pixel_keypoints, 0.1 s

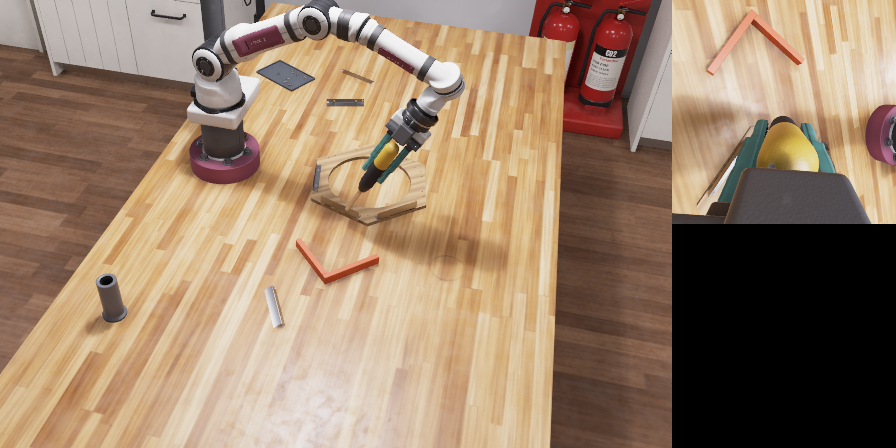R 82 -109 1534, -54 67 51, -75 -66 7, 31. Camera 1107, 2 -75 -66

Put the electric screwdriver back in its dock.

R550364477521432482514422480
